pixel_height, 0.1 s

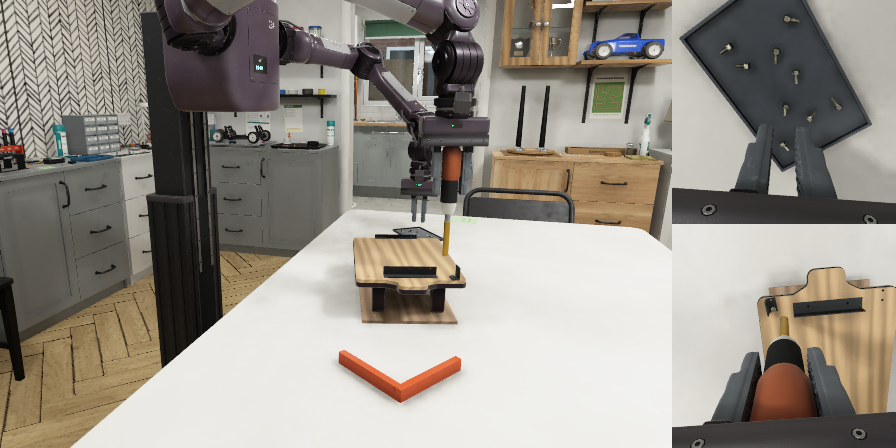R 200 146 835, 0 100 -1, -100 0 1, 35. L 256 348 1444, 0 100 0, -95 0 30, 16. Base. Camera 395, 0 25 97, 100 -1 0

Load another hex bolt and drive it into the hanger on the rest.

R449186250500500500466 L417222031500500500493 B500500500
